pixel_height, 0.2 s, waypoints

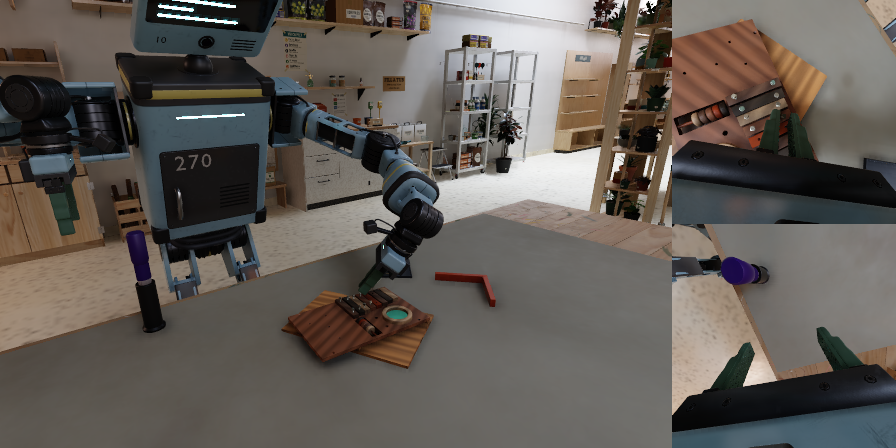R -485 190 644, 0 100 0, 49 0 -87, 85. L 53 416 790, -59 80 7, 11 0 99, 12. Base. Camera 472, -1 31 95, 100 3 0

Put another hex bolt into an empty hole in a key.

R069220282 L365278068499500492504 B500500500
